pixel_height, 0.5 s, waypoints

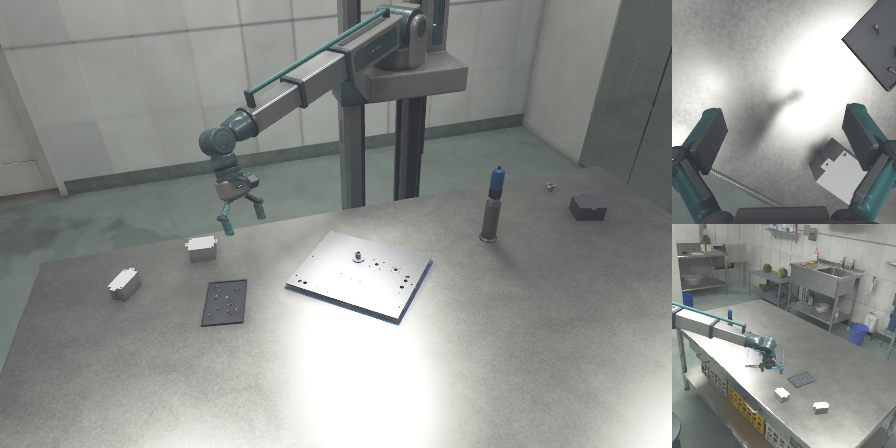R -260 742 1078, 23 93 -29, -63 -8 -77, 96. Base. Camera 831, -2 57 82, 100 4 0

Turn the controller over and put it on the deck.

R198224083482555477500
